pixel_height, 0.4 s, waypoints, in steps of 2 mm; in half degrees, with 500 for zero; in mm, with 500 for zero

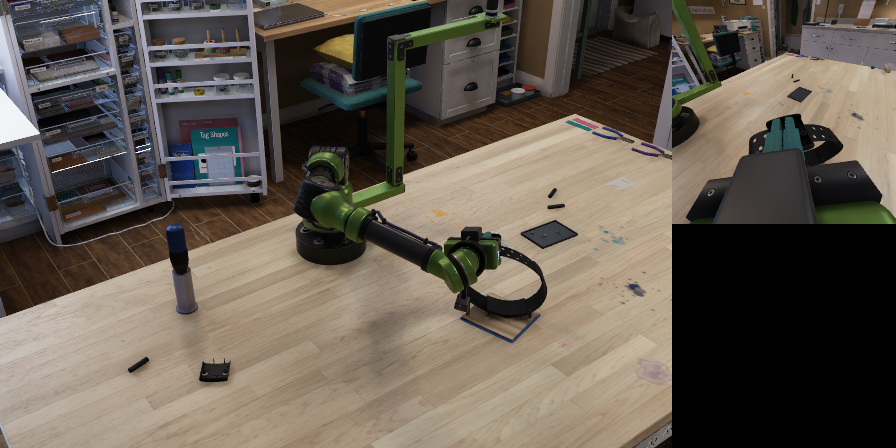R 264 797 1252, 37 28 89, 93 -17 -33, 6. Camera 1757, -1 52 86, 100 3 0

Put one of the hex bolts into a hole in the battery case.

R482239480500500500515
